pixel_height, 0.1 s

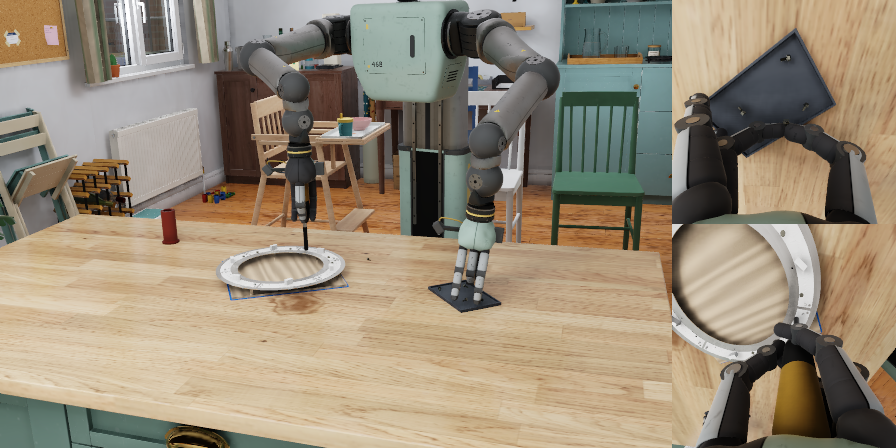R -100 504 1788, 1 100 -5, 8 5 100, 23, tips 0 -6 144, 23 -2 144, 0 35 148, -23 -3 144. L 273 595 1527, -9 99 5, 31 -2 95, 0, tips 0 9 129, 23 -87 141, 0 -5 130, -23 -78 145. Base. Camera 622, -1 28 96, 100 4 0

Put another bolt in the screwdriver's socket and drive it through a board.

R303215115505500499485t500503499i500501501m500491498r500501501 L471281028500500500501t500496498i500500500m500506496r500500500 B500500500
